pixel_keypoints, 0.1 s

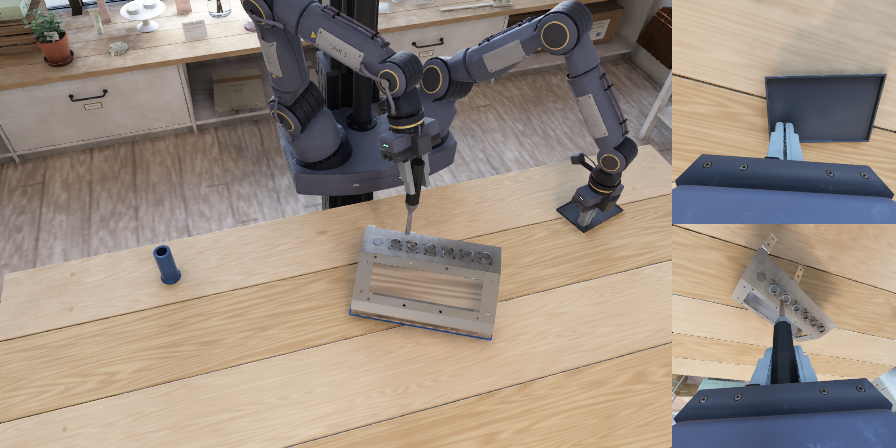R 161 -80 1120, 21 85 48, 83 -42 38, 28. L 639 -10 1447, 0 66 75, 91 -32 28, 2. Base. Camera 1092, -1 -67 -75

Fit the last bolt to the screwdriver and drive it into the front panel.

R570354500575441504584435495 L763439495749488495744491496 B500500500
